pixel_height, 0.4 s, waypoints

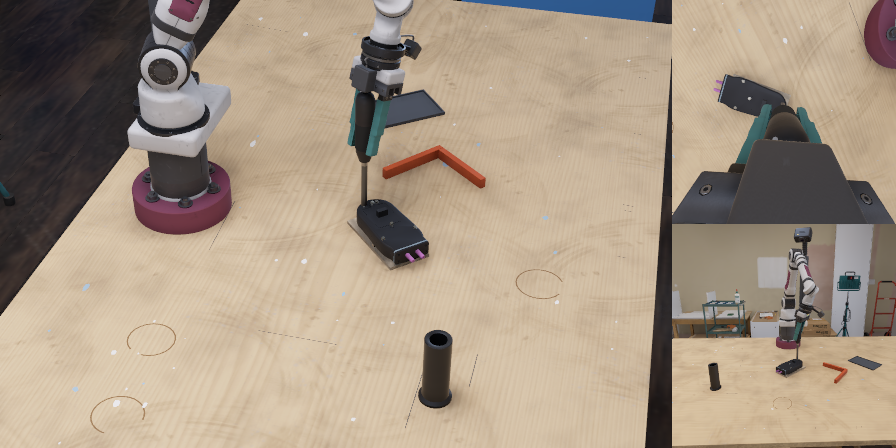R 35 996 1532, -19 96 -18, -69 0 72, 32. Camera 1160, -1 60 80, 100 1 0

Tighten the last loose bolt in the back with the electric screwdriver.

R362146157500500500468
